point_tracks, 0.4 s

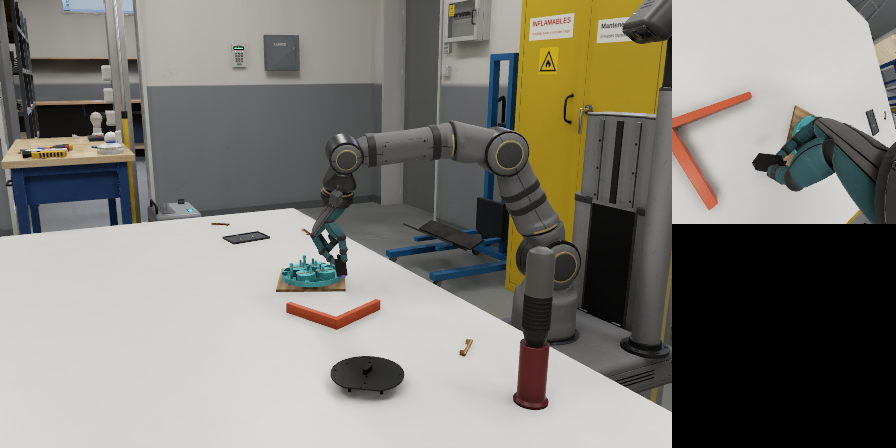R 5 70 1230, 42 90 13, -79 29 55, 4, tips 13 27 104, 13 50 105, 5 38 52. Base. Camera 448, -1 -97 -23
0: (312.0, 204.3, 1.214)
1: (342.2, 256.3, 1.223)
2: (332.7, 259.4, 1.237)
3: (0.013, 0.027, 0.104)
4: (0.013, 0.050, 0.105)
5: (0.005, 0.038, 0.052)
base: (0.000, 0.000, 0.000)

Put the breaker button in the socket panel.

0: (297.1, 203.0, 1.250)
1: (326.3, 251.1, 1.281)
2: (321.1, 250.6, 1.298)
3: (0.016, 0.051, 0.094)
4: (0.018, 0.027, 0.094)
